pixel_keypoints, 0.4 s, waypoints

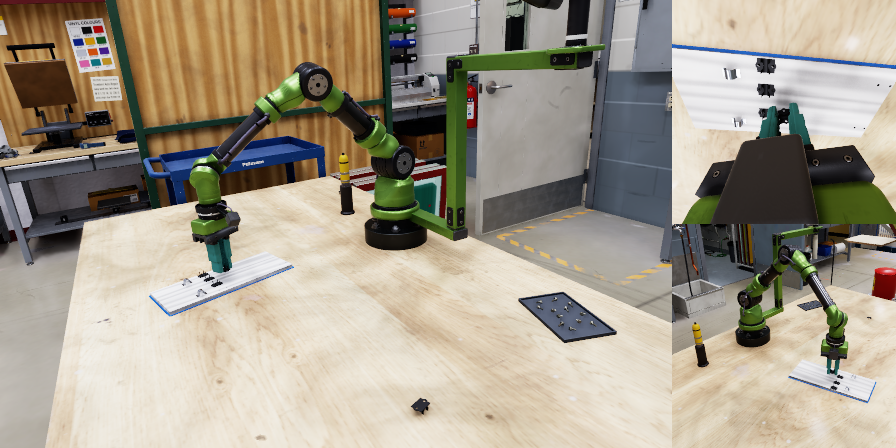R -269 97 1083, 8 94 34, 57 -32 76, 17. Camera 473, -8 -94 -33

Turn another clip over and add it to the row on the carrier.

R371496469379574469382566470
